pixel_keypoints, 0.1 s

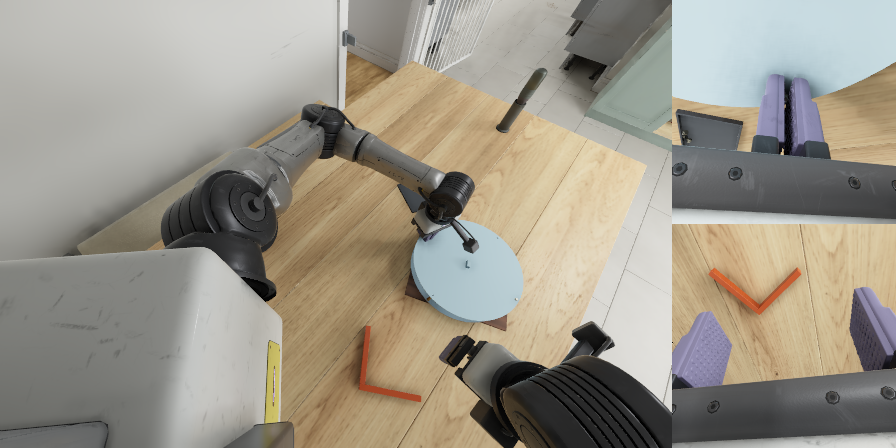R 199 210 342, 12 38 92, 70 62 -35, 94. L 243 24 693, 0 50 87, -91 36 -21, 5. Base. Camera 675, 0 -50 -87

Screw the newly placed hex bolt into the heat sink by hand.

R701771497611684498688792498 L602480516584517515589514512 B500500500
